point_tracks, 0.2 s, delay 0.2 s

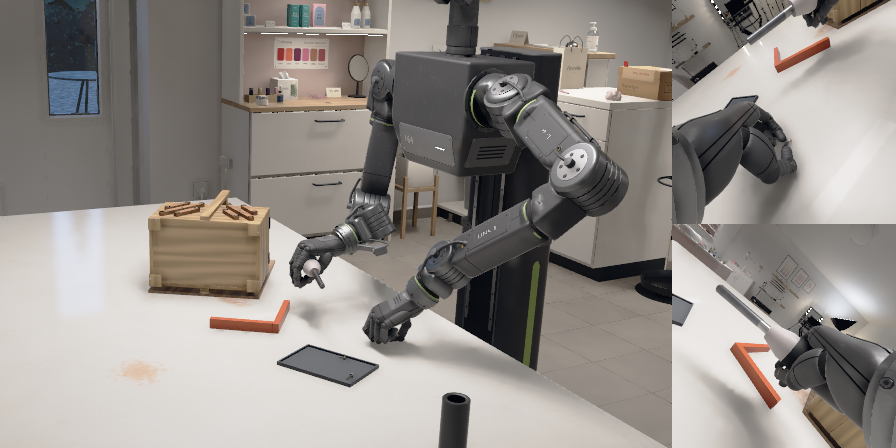R -70 116 1706, -46 89 -5, -76 -42 -50, 0, tips 13 38 102, 17 47 104, 5 28 97, -11 39 103, -24 40 91. L 90 221 1607, -8 88 46, 98 0 18, 2, tips 14 -29 90, 15 -50 91, 6 -36 62, -8 -34 55, -18 -33 50. Base. Camera 622, 4 -97 -26
0: (327.4, 227.9, 1.711)
1: (303.3, 284.0, 1.711)
2: (295.3, 280.0, 1.701)
3: (0.013, 0.038, 0.102)
4: (0.017, 0.047, 0.104)
5: (0.005, 0.028, 0.097)
6: (-0.011, 0.039, 0.103)
7: (-0.024, 0.040, 0.091)
10: (391.0, 287.2, 1.552)
11: (389.3, 342.1, 1.609)
12: (377.9, 342.4, 1.605)
13: (0.014, -0.029, 0.090)
14: (0.015, -0.050, 0.091)
15: (0.006, -0.036, 0.062)
16: (-0.008, -0.034, 0.055)
17: (-0.018, -0.033, 0.050)
base: (0.000, 0.000, 0.000)

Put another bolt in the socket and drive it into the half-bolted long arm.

0: (327.4, 227.5, 1.711)
1: (303.3, 283.6, 1.710)
2: (295.4, 279.7, 1.700)
3: (0.011, 0.050, 0.098)
4: (0.017, 0.038, 0.102)
5: (0.005, 0.027, 0.097)
7: (-0.024, 0.039, 0.091)
10: (390.9, 288.2, 1.552)
11: (388.8, 343.1, 1.609)
12: (378.3, 343.4, 1.606)
13: (0.014, -0.030, 0.090)
14: (0.015, -0.049, 0.091)
